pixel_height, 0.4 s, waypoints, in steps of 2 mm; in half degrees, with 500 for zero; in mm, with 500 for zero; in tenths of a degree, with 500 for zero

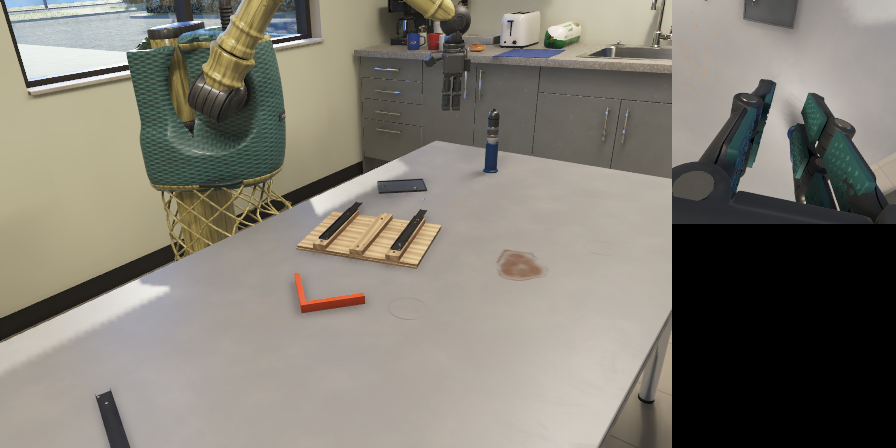R 324 369 1614, -3 100 0, 13 1 99, 27. Base. Camera 1374, -3 42 91, 100 6 0

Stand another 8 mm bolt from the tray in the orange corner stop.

R416140453501534501500
